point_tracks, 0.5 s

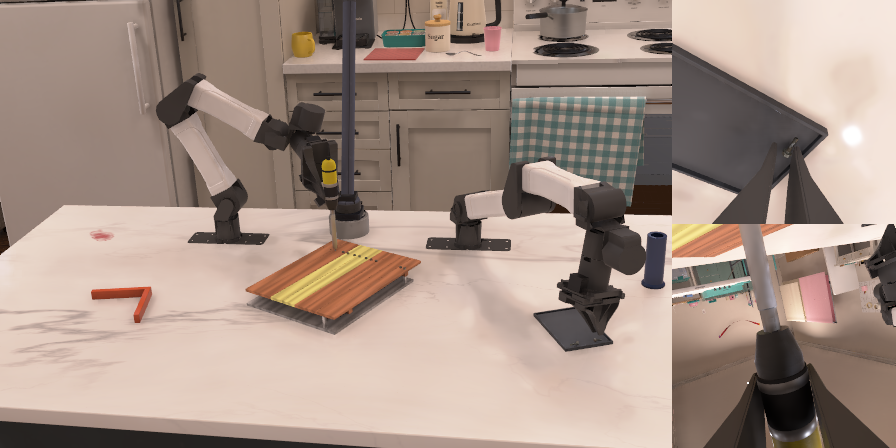R -13 -67 2008, 37 49 -79, 93 -20 31, 32. L 494 196 1683, -11 96 26, 54 28 -79, 11. Camera 1634, -6 -92 -38
0: (310.9, 169.1, 2.102)
1: (318.5, 195.1, 2.000)
2: (340.0, 190.8, 2.015)
10: (610.0, 266.7, 1.651)
11: (604.2, 330.1, 1.670)
12: (591.3, 324.0, 1.695)

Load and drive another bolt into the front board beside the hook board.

0: (311.0, 170.4, 2.104)
1: (319.3, 196.4, 2.002)
2: (339.0, 192.3, 2.016)
10: (610.0, 266.8, 1.651)
11: (604.1, 330.2, 1.670)
12: (591.3, 324.0, 1.695)
